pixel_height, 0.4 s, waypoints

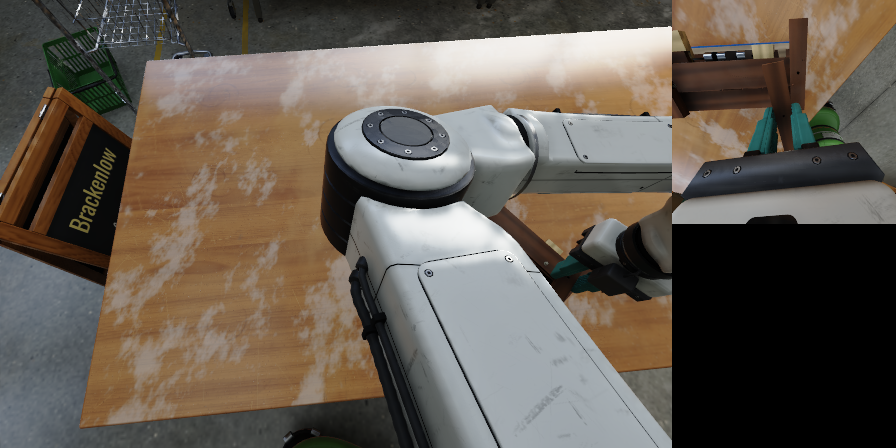R 367 480 105, 1 100 -1, 74 -1 -67, 23. Base. Head 20 68. Camera 707, 0 93 37, 100 0 0

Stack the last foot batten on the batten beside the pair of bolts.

R593272215500515499477 B500500500
